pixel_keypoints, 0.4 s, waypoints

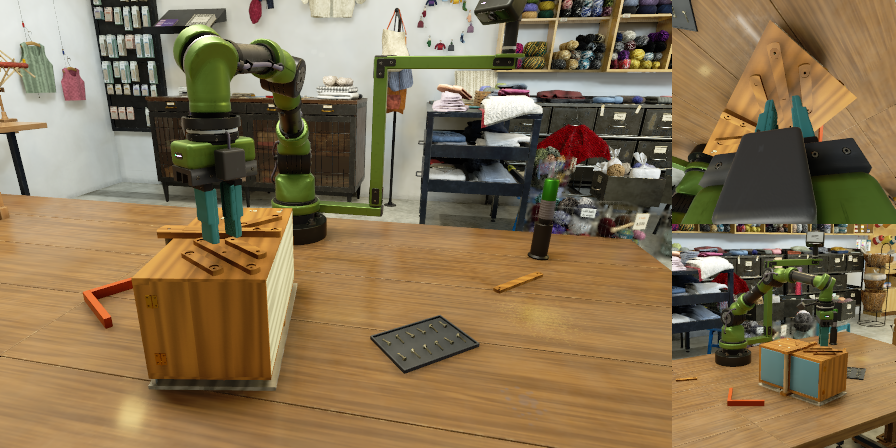R -156 8 556, 0 94 33, -69 23 -68, 24. Camera 400, 1 -95 -33

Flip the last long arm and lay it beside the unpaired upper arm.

R397353498430479506384495483
